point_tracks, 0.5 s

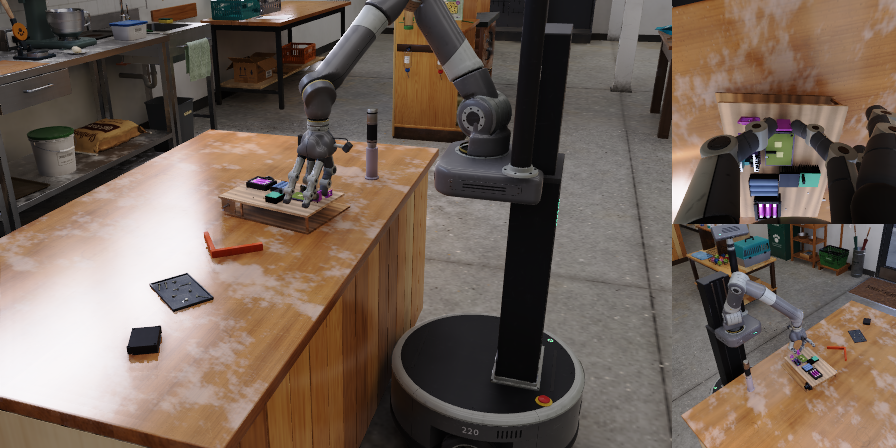R -47 -94 1899, 1 93 38, -53 32 -78, 17, tips 0 -21 176, 30 111 168, 0 19 179, -30 111 167. Base. Camera 751, -2 -92 -39
0: (317.6, 147.9, 1.854)
1: (321.9, 187.6, 1.914)
2: (314.6, 191.3, 1.885)
3: (0.000, -0.021, 0.176)
4: (0.030, 0.111, 0.168)
5: (0.000, 0.019, 0.179)
6: (-0.030, 0.111, 0.167)
base: (0.000, 0.000, 0.000)

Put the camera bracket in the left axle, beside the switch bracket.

0: (317.6, 149.7, 1.856)
1: (320.5, 190.0, 1.910)
2: (316.1, 192.3, 1.893)
3: (0.000, -0.018, 0.175)
4: (0.030, 0.111, 0.167)
5: (0.000, 0.013, 0.176)
6: (-0.030, 0.111, 0.168)
